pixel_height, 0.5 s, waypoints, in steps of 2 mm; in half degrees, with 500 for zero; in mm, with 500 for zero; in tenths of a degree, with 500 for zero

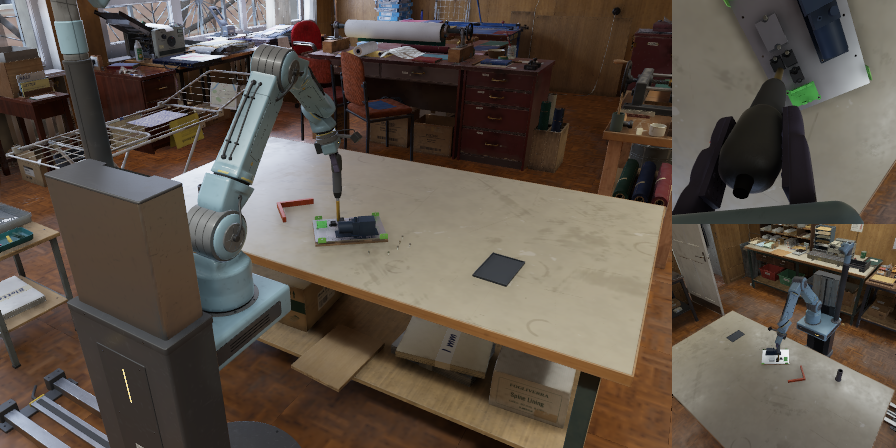R -10 573 1556, 26 97 -3, -14 0 -99, 34. Base. Camera 1543, -1 44 90, 100 2 0

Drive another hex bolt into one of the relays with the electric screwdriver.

R336167484500500501485
